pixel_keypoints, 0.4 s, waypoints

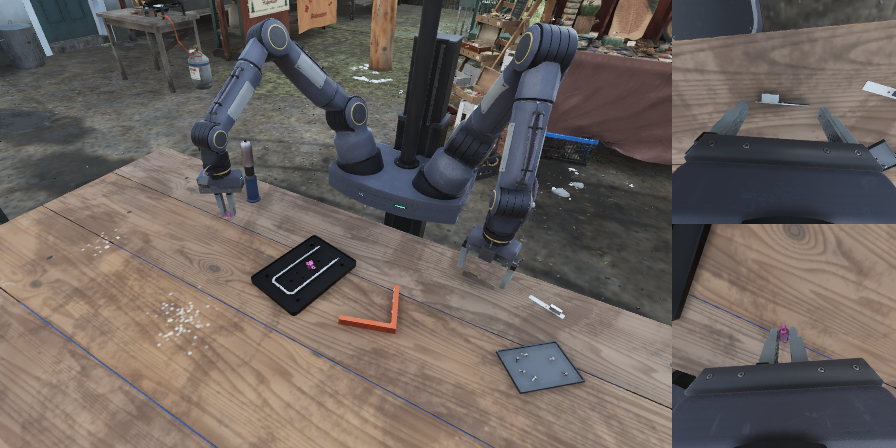R -305 -36 1030, 3 81 59, -100 4 0, 15. L 377 126 938, -3 78 63, 78 41 -48, 102. Base. Camera 1474, 2 -78 -63

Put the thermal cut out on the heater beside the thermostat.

R419460426431516433423520425 L658519500 B500500500
